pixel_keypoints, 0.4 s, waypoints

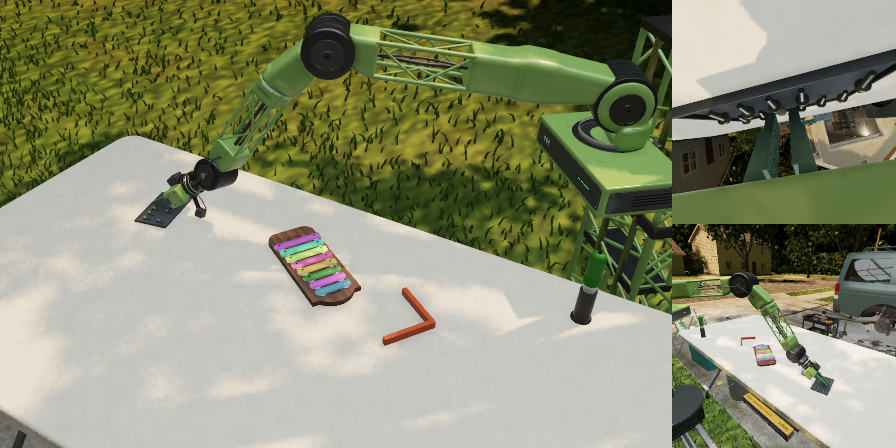R -504 -61 1956, -78 31 54, -31 56 -77, 14. Base. Camera 1123, 1 -81 -59

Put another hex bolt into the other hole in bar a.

R350446501325462501318472501
